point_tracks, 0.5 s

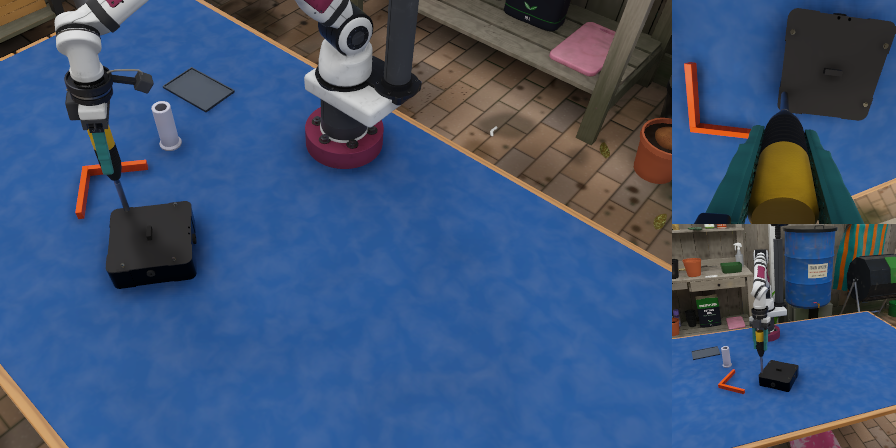R -397 -114 1105, -9 66 75, 19 75 -64, 36. Camera 961, 0 -64 -77
0: (93.5, 102.0, 1.015)
1: (107.5, 146.5, 1.123)
2: (106.1, 168.4, 1.087)

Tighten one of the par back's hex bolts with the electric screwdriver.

0: (94.1, 104.7, 1.019)
1: (108.2, 155.9, 1.115)
2: (107.7, 163.7, 1.102)
